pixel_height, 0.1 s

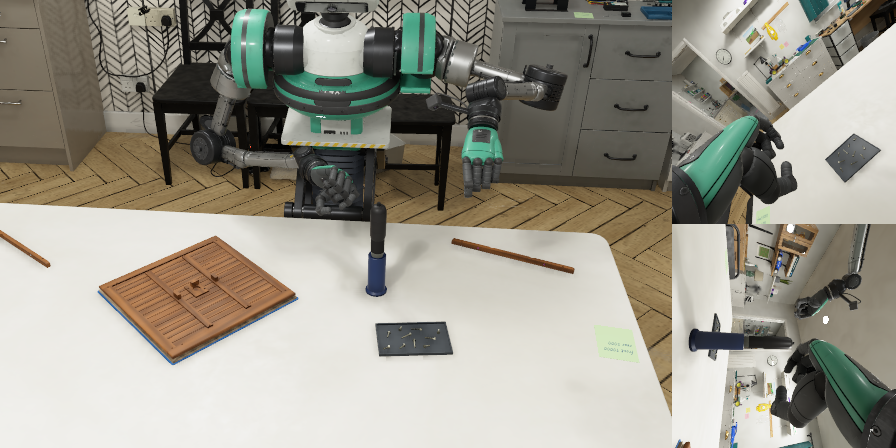R -7 871 1436, -15 26 -95, 83 -49 -26, 11, tips 18 28 106, 17 66 108, 6 43 74, -10 41 66, -21 39 59. L 257 745 1279, -5 96 -28, 17 28 94, 10, tips 18 -29 106, 18 -65 108, 6 -44 74, -10 -40 66, -21 -39 59. Base. Camera 1027, 0 53 85, 100 0 0

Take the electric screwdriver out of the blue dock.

R344209157496496519501t500499500i501499500m500500499r500500500l500500499 L468196282500500500499t500501500i500500500m500500499r500500500l500500500
